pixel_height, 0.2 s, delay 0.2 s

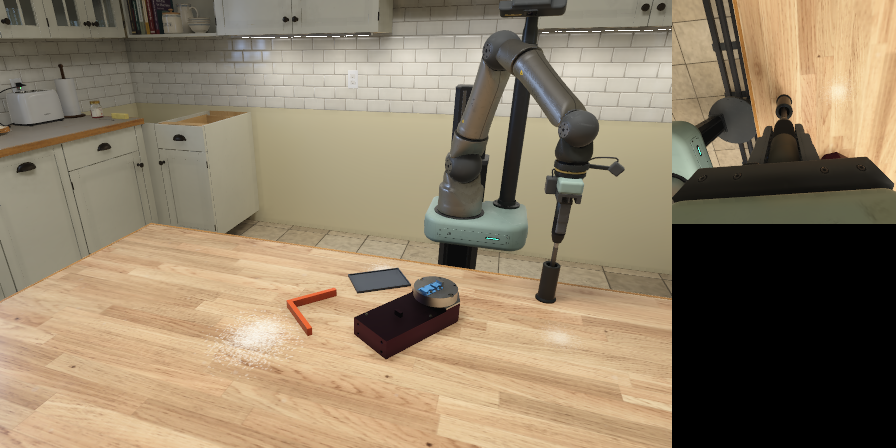R 517 408 957, 1 100 0, -34 0 -94, 30. Base. Camera 608, -1 38 92, 100 2 0

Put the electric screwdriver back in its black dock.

R556241156500500500470 B500500500
